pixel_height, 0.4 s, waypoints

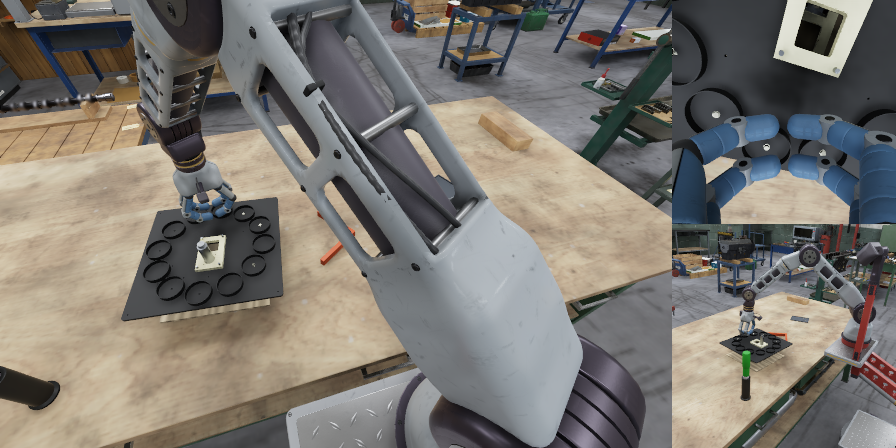R -300 500 489, -3 100 5, -88 0 -47, 6, tips 19 -11 130, 18 11 130, -18 11 130, -18 -11 130. Base. Head -16 48. Camera 614, 0 74 67, 100 0 0

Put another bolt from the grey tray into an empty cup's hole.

R260202122496550498499t500500500i500500500m500500500r500500500
